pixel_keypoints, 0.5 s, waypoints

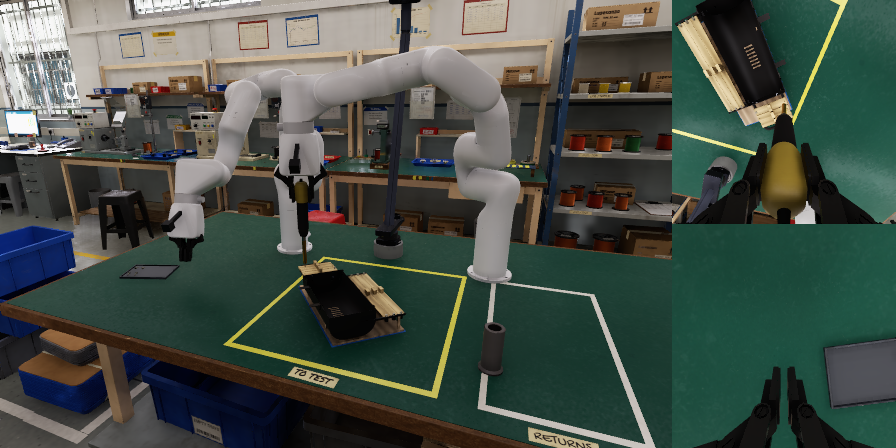R -455 88 1241, -4 100 0, -98 -4 21, 7. L -88 -82 1051, 2 95 30, -100 1 5, 35. Camera 530, -2 -95 -30

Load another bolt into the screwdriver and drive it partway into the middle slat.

R339486481340546492337541510 L463380500461450499468451500
